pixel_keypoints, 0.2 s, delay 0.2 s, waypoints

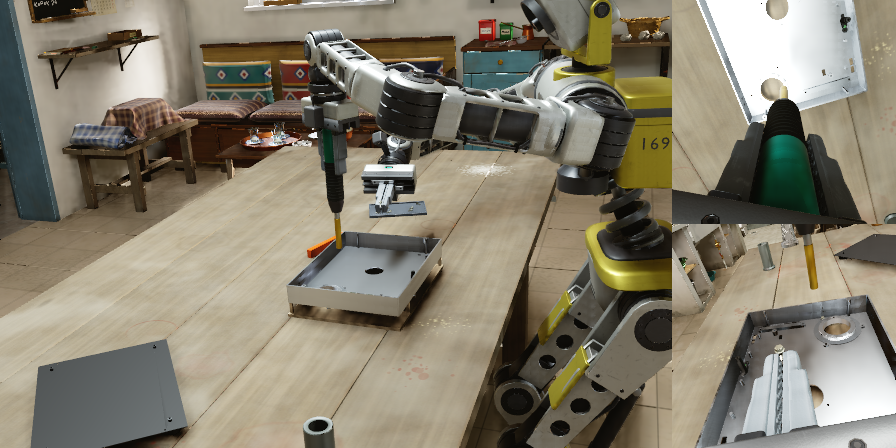R 94 -38 1521, -22 61 -76, -97 -2 26, 2. L -4 -106 1337, 7 94 34, 59 23 -77, 31. Base. Camera 647, -7 -94 -34

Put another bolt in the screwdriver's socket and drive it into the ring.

R554423500548471501541471500 L512267534519364543512363524 B500500500
